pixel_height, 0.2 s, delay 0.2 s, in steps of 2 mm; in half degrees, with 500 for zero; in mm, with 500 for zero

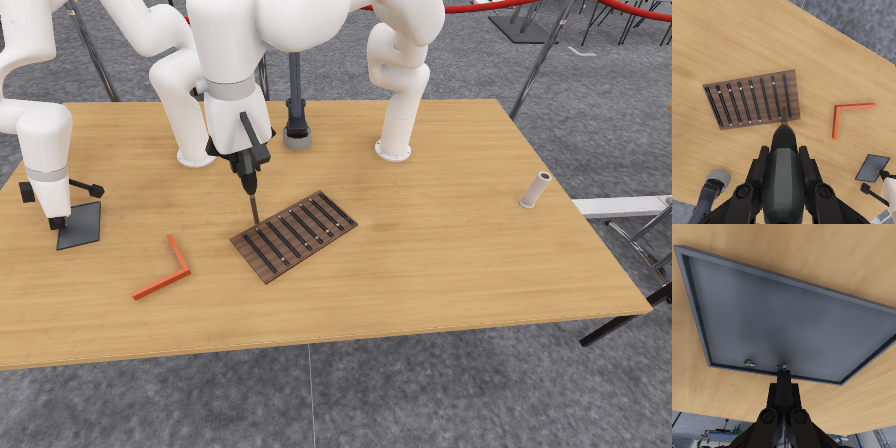R -684 720 580, -28 94 -20, 59 0 -81, 0. L -149 441 519, 0 100 1, -85 1 -52, 30. Camera 1514, 4 77 64, 100 -6 0

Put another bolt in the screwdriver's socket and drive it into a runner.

R059219396500500500500 L245159537500500500470
